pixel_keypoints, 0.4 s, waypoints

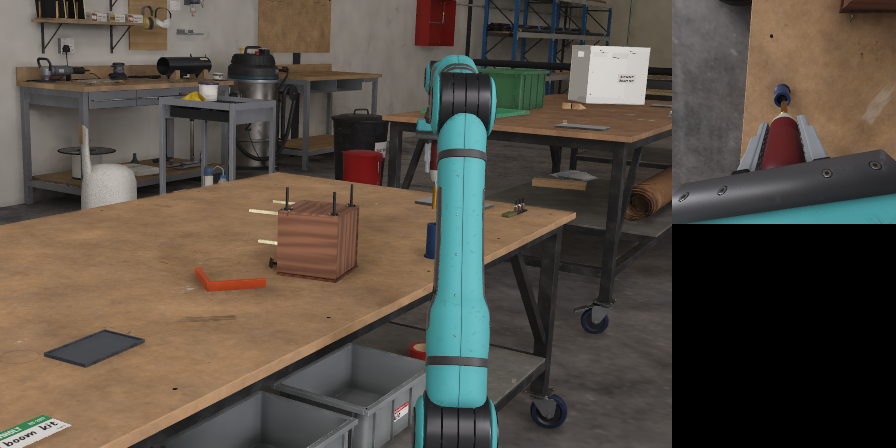R 253 -140 2223, -5 98 20, -99 -7 13, 35. Base. Camera 555, 3 -98 -21

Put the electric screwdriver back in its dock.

R602356502604427504596426502 B500500500
